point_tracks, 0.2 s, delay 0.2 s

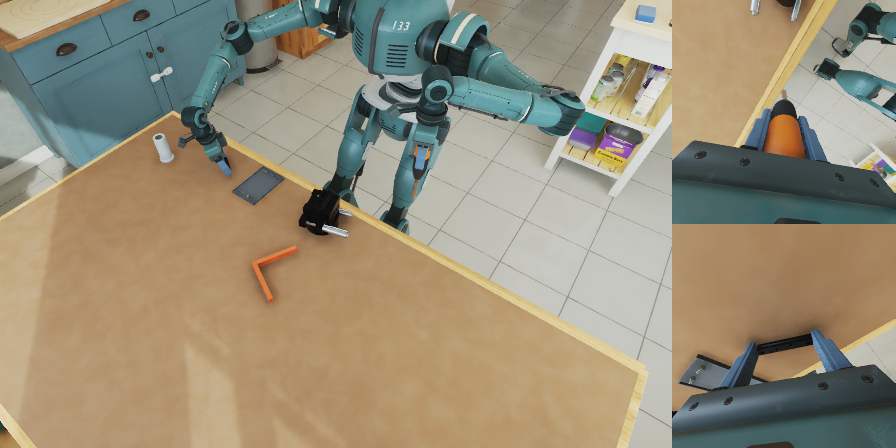R -374 -204 1466, 24 55 80, -35 -72 60, 74. L 212 -163 1077, 0 63 77, 31 -74 60, 35. Base. Camera 1019, 0 -64 -77
0: (207.4, 137.5, 1.370)
1: (227.1, 171.6, 1.438)
2: (221.7, 153.7, 1.494)
10: (428.8, 117.6, 0.984)
11: (422.5, 150.2, 1.093)
12: (418.4, 164.6, 1.060)
base: (0.000, 0.000, 0.000)

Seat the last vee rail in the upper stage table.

0: (208.0, 129.6, 1.355)
1: (227.2, 164.4, 1.421)
2: (220.9, 150.0, 1.474)
10: (428.8, 117.1, 0.983)
11: (422.1, 151.1, 1.090)
12: (418.7, 162.9, 1.062)
